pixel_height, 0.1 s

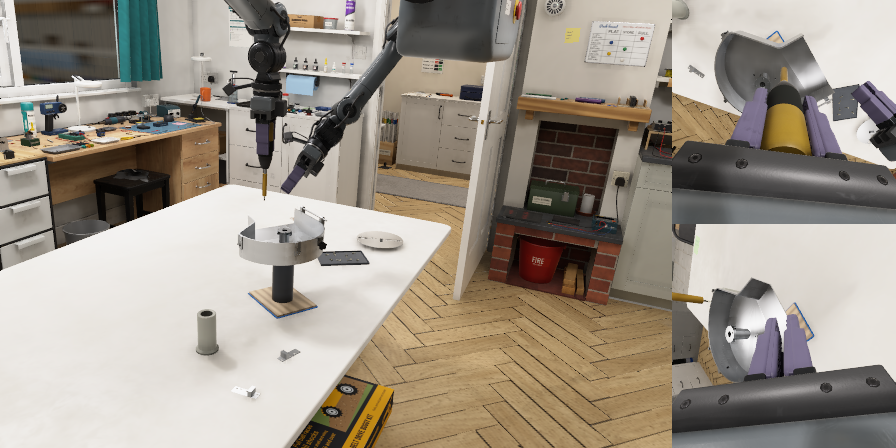R -108 409 1453, -50 64 -58, -19 58 79, 9. L -152 272 1298, 0 100 1, 16 -1 99, 36. Base. Camera 652, 2 33 94, 100 -6 0

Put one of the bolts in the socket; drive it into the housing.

R299193218501520472510 L279154366499500499491 B500500500
